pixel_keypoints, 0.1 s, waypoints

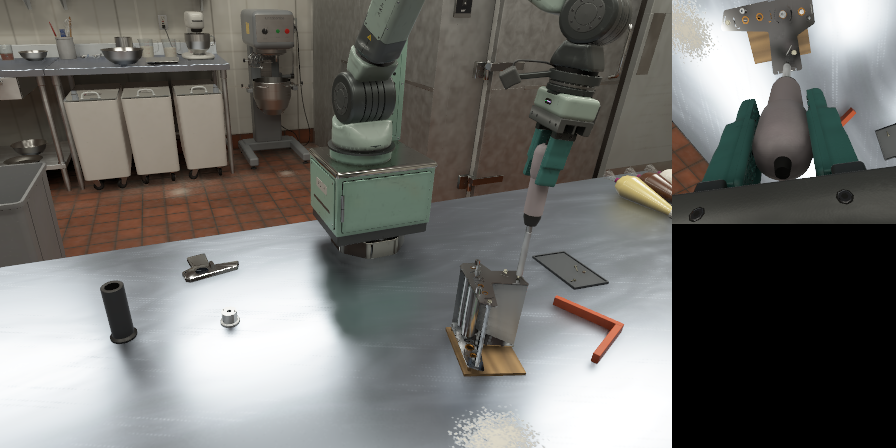R 318 -79 703, -14 89 43, -3 -44 90, 35. Camera 579, 1 -90 -44

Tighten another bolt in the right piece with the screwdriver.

R730307498704427522698420478
